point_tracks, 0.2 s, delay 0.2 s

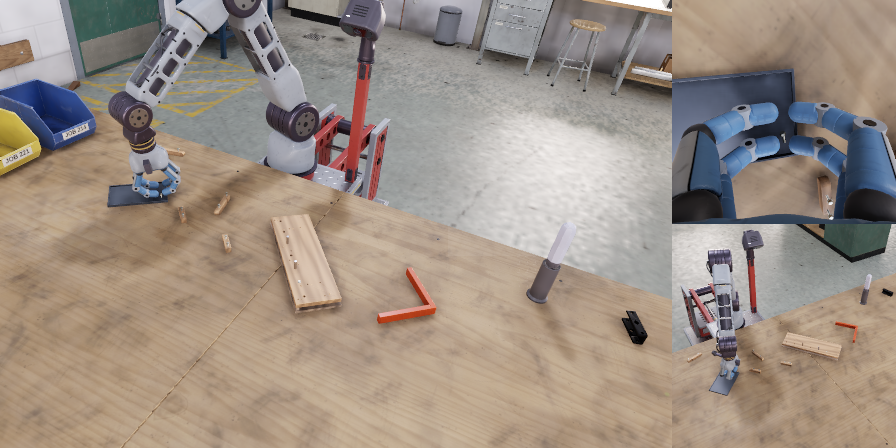R -472 -89 1315, 3 69 73, 97 -19 15, 9, tips 18 -12 131, 18 12 131, -18 12 131, -18 -12 131. Base. Camera 764, 9 -80 -59
0: (146.9, 155.0, 1.228)
1: (155.2, 190.9, 1.313)
2: (165.9, 189.0, 1.317)
3: (0.018, -0.012, 0.131)
4: (0.018, 0.012, 0.131)
5: (-0.018, 0.012, 0.131)
6: (-0.018, -0.012, 0.131)
base: (0.000, 0.000, 0.000)

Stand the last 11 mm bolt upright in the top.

0: (147.0, 156.8, 1.232)
1: (155.2, 192.5, 1.317)
2: (165.9, 190.6, 1.321)
